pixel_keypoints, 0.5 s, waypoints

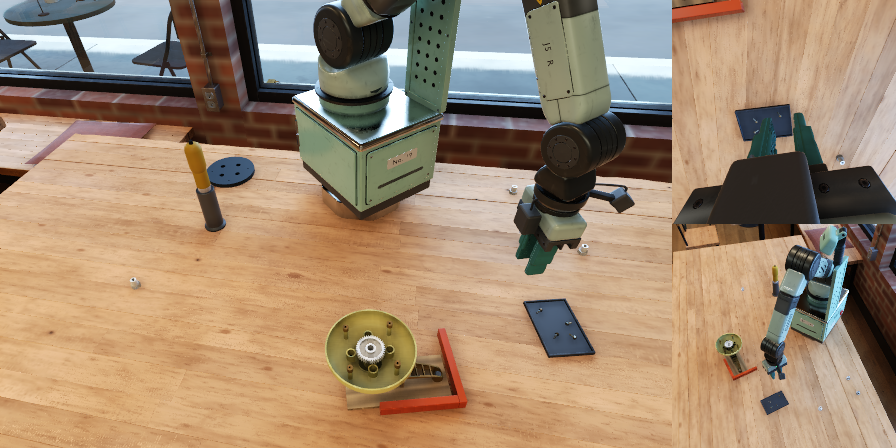R 317 58 710, 2 72 70, -13 -69 71, 24. Camera 667, -4 -74 -67

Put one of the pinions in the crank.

R716470505697567506684537505
